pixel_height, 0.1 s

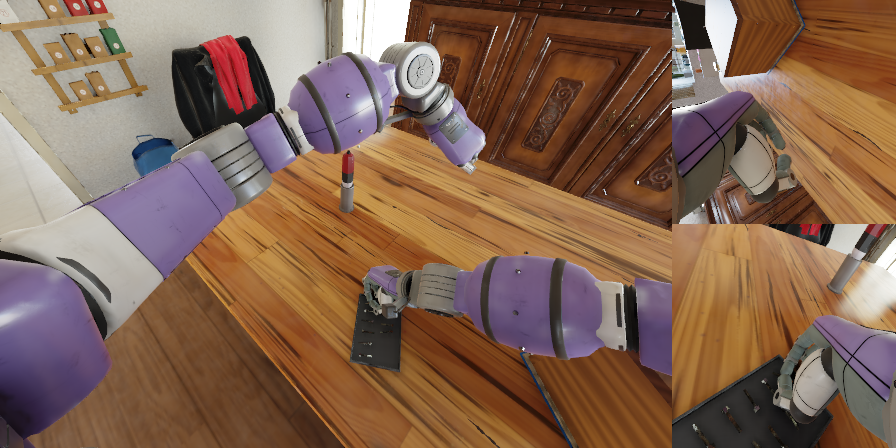R 80 555 291, -19 98 -9, -31 3 95, 0, tips 18 40 106, 20 53 107, 7 43 71, -10 40 63. L 237 287 471, 41 64 65, -62 -32 71, 2, tips 18 -34 106, 18 -59 108, 6 -43 74, -10 -40 66. Base. Head 28 46. Camera 555, 0 72 70, 100 0 0

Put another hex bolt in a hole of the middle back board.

R370305000499500500500t500503499i500497499m500500498r500501498 L453155268500500500501m500500499r500500500 B500500500
